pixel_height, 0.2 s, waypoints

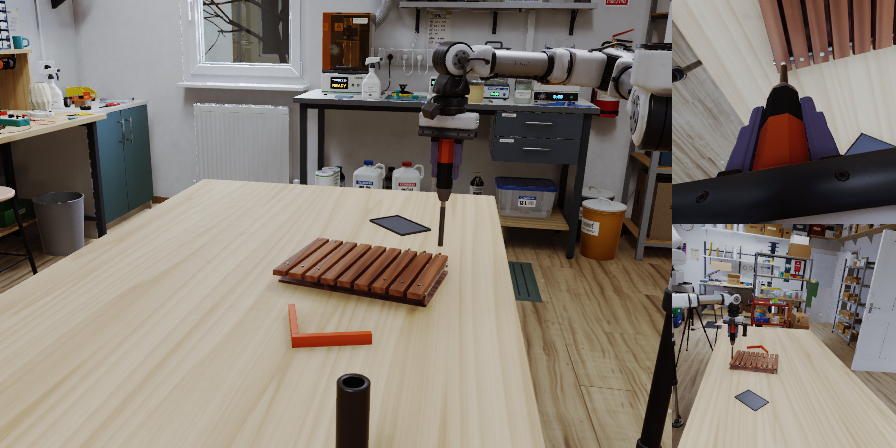R 227 272 1263, 0 100 0, -92 0 38, 31. Base. Camera 494, 0 29 96, 100 -1 0

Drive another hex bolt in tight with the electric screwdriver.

R444173220500500500469
